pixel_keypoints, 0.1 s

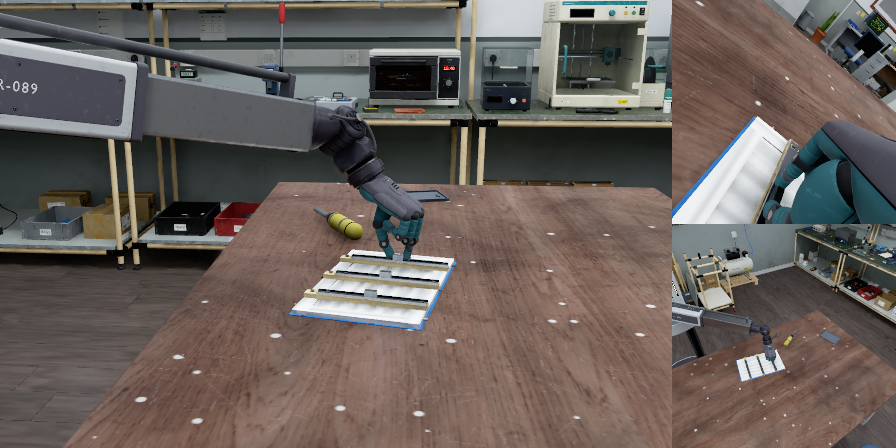R 108 49 1259, -4 96 27, 95 12 -29, 0, tips 16 33 122, 16 61 122, 7 32 73, -8 29 66, -17 31 59. Base. Camera 1165, 0 -97 -26

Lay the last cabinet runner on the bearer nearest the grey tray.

R565439501555540501569542499t500499500i500501500m500500500r499500500l501500500 B500500500
